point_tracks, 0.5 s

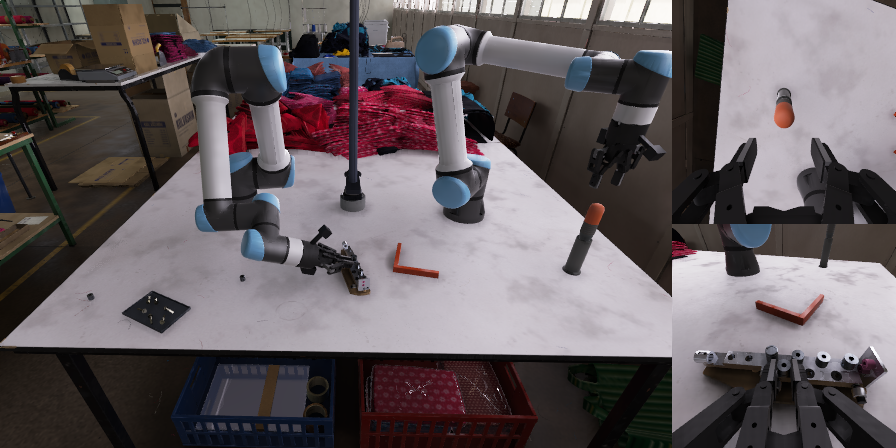R 24 110 1050, 87 20 46, 31 49 -81, 15. L 697 -116 926, 1 86 52, -97 13 -19, 60. Camera 686, -1 -85 -52
0: (306.1, 253.8, 0.995)
1: (341.3, 257.2, 1.064)
2: (345.3, 264.0, 1.036)
10: (624.8, 132.0, 0.864)
11: (592.8, 179.7, 0.918)
12: (618.8, 176.4, 0.934)

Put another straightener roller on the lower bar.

0: (305.6, 253.5, 0.994)
1: (340.0, 255.5, 1.070)
2: (345.6, 265.2, 1.029)
